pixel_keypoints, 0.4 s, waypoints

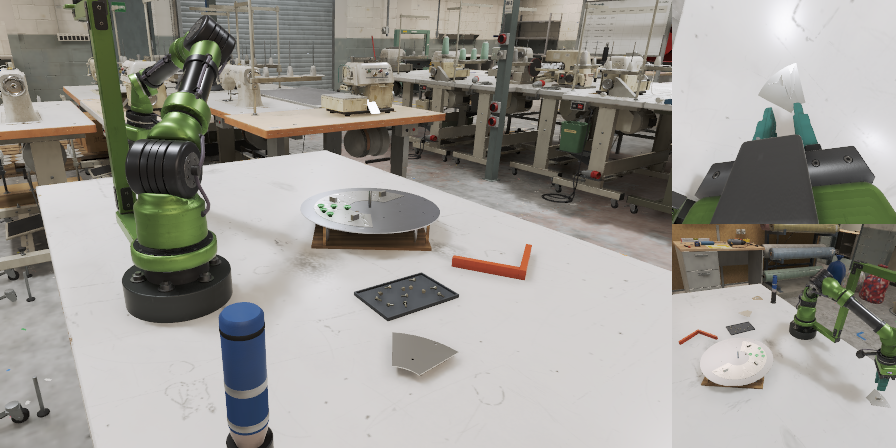R -494 -128 1223, -20 90 38, 22 -33 92, 28. Camera 401, 1 -94 -35

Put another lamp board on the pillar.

R300363514292436512302428512
